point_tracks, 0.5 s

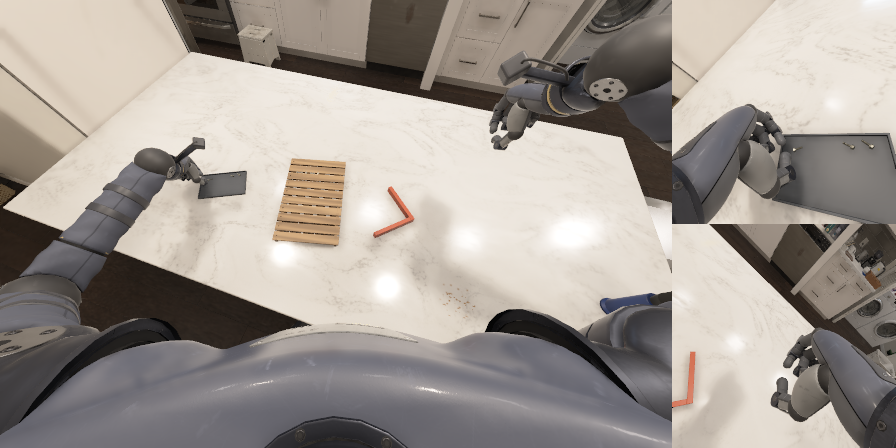R 319 -173 456, 0 46 89, 19 -87 45, 6, tips 18 32 106, 18 63 108, 6 43 74, -10 40 66, -21 39 60. L -430 -146 726, 14 37 92, 59 71 -38, 3, tips 18 -34 107, 19 -60 108, 6 -44 74, -10 -40 66, -21 -39 59. Base. Camera 597, 0 -47 -89
0: (539.0, 76.5, 0.349)
1: (492.5, 142.7, 0.450)
2: (490.8, 133.6, 0.462)
3: (0.018, 0.032, 0.106)
4: (0.018, 0.063, 0.108)
5: (0.006, 0.043, 0.074)
6: (-0.010, 0.040, 0.066)
7: (-0.021, 0.039, 0.060)
10: (172.6, 153.9, 0.616)
11: (203.9, 180.3, 0.722)
12: (201.2, 175.8, 0.731)
13: (0.018, -0.034, 0.107)
14: (0.019, -0.060, 0.108)
15: (0.006, -0.044, 0.074)
16: (-0.010, -0.040, 0.066)
17: (-0.021, -0.039, 0.059)
base: (0.000, 0.000, 0.000)

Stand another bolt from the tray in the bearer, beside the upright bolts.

0: (539.0, 76.6, 0.349)
1: (492.5, 142.7, 0.450)
2: (490.8, 133.6, 0.462)
4: (0.018, 0.062, 0.108)
5: (0.006, 0.044, 0.074)
10: (173.3, 154.8, 0.619)
11: (204.4, 181.0, 0.725)
12: (201.6, 176.4, 0.733)
14: (0.018, -0.061, 0.108)
base: (0.000, 0.000, -0.001)
